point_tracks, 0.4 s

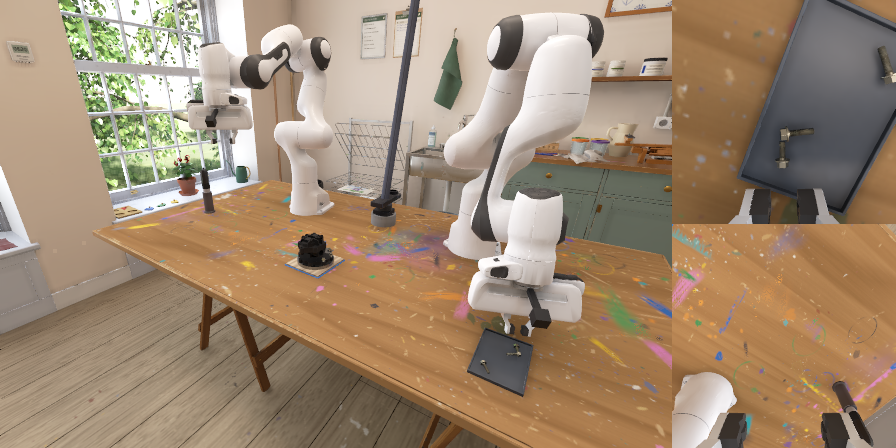R -376 -280 1078, 0 93 37, -100 0 -2, 47. L 375 216 667, -5 98 17, -97 -9 22, 16. Camera 1252, 0 -93 -37
0: (217.4, 100.5, 1.033)
1: (232.3, 139.0, 1.079)
2: (212.1, 139.0, 1.077)
10: (525.7, 271.7, 0.646)
11: (507.5, 326.1, 0.671)
12: (526.6, 328.9, 0.663)

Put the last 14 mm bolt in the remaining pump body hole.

0: (217.5, 100.5, 1.033)
1: (232.3, 139.0, 1.078)
2: (212.1, 139.0, 1.077)
10: (525.5, 273.7, 0.648)
11: (507.2, 327.9, 0.673)
12: (526.3, 330.6, 0.665)
